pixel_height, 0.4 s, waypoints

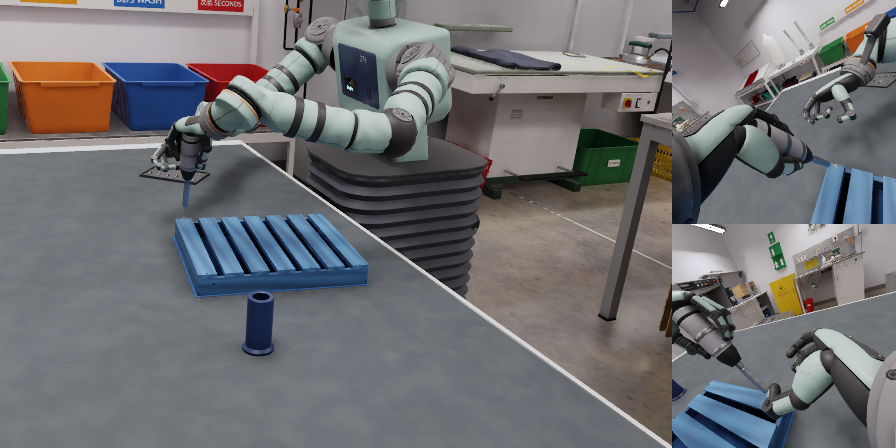R -272 436 1418, 35 41 -84, -92 0 -38, 29, tips 13 11 90, 13 68 92, 5 37 62. L -241 383 1329, -14 92 36, 91 27 -33, 26, tips 12 -18 104, 20 -56 105, 6 -57 105. Base. Camera 567, 3 35 94, 100 -9 0

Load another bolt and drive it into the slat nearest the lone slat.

R182167132502489505488t501510500i501490500m500500499 L188157185500500500485t505474492i498514495m499513495 B500500500
